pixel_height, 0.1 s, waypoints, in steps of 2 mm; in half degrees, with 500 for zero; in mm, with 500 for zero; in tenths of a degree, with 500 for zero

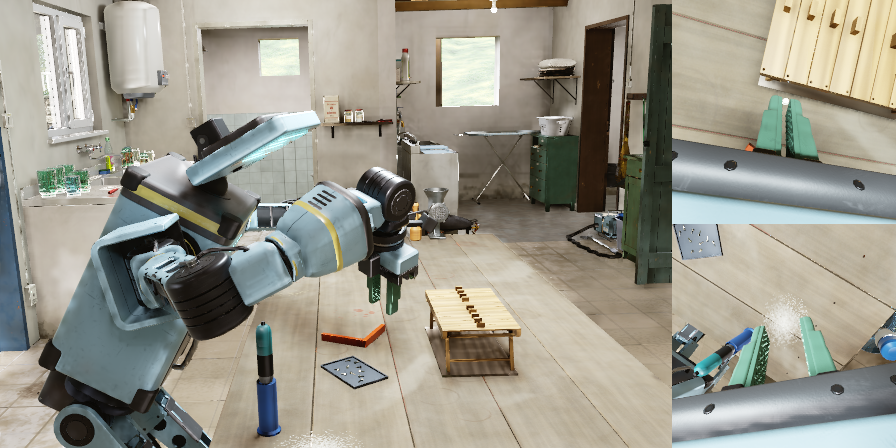R 70 352 1050, -1 94 33, 65 26 -72, 32. L 188 483 1669, 51 86 -3, 2 -5 -100, 6. Base. Camera 1416, -1 20 98, 100 3 0

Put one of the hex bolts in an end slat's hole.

R382300532 L415274461504502487494 B500500500
